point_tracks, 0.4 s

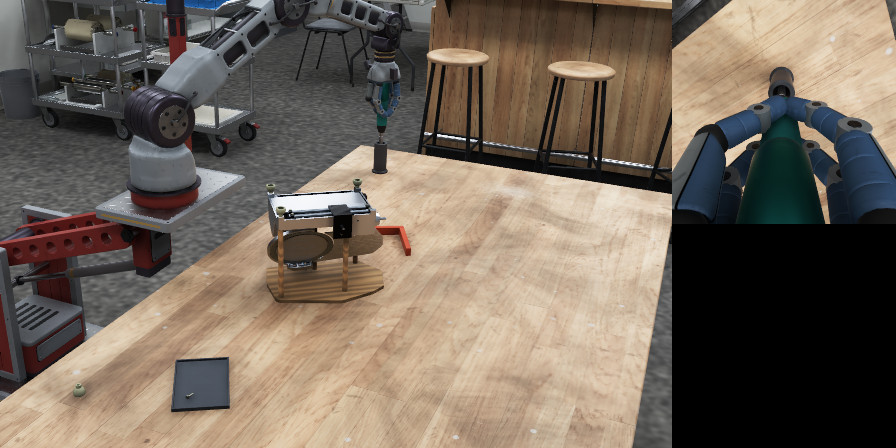R 137 -330 2358, -1 92 40, 81 -23 54, 0, tips 21 -4 144, 18 7 146, -18 4 144, -18 -7 145. Base. Camera 825, 2 -92 -40
0: (383.3, 69.6, 2.310)
1: (379.3, 110.8, 2.353)
2: (384.7, 109.7, 2.363)
3: (0.021, -0.004, 0.144)
4: (0.018, 0.007, 0.146)
5: (-0.018, 0.004, 0.144)
6: (-0.018, -0.007, 0.145)
base: (0.000, 0.000, 0.000)

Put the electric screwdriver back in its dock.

0: (382.6, 81.8, 2.324)
1: (378.7, 122.5, 2.367)
2: (384.0, 121.4, 2.377)
3: (0.018, 0.013, 0.132)
4: (0.018, -0.025, 0.123)
5: (-0.018, -0.025, 0.124)
6: (-0.018, 0.025, 0.123)
